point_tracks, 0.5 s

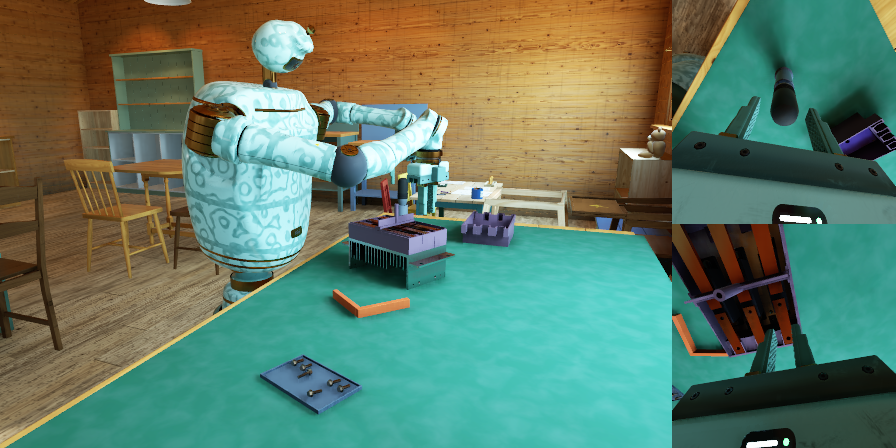R 237 -40 1284, 1 97 24, 78 -16 61, 21. L 239 -157 1763, 2 97 23, 99 -4 9, 62. Base. Camera 445, -1 -97 -23
0: (427.4, 161.8, 1.255)
1: (420.5, 208.9, 1.271)
2: (431.0, 206.6, 1.297)
10: (402.1, 145.5, 1.735)
11: (412.9, 178.8, 1.767)
12: (390.4, 179.6, 1.759)
base: (0.000, 0.000, 0.000)

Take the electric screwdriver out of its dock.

0: (427.5, 161.9, 1.254)
1: (420.6, 209.0, 1.271)
2: (431.1, 206.7, 1.296)
10: (401.7, 160.3, 1.747)
11: (412.4, 193.2, 1.779)
12: (390.0, 194.0, 1.771)
